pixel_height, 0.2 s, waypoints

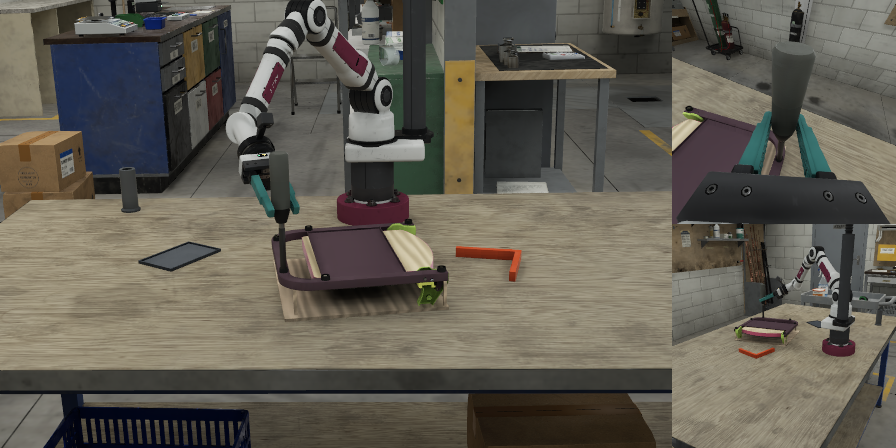R -106 446 1546, 32 42 -85, -93 0 -35, 34. Camera 635, -1 29 96, 100 3 0

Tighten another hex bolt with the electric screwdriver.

R282209185500500499466
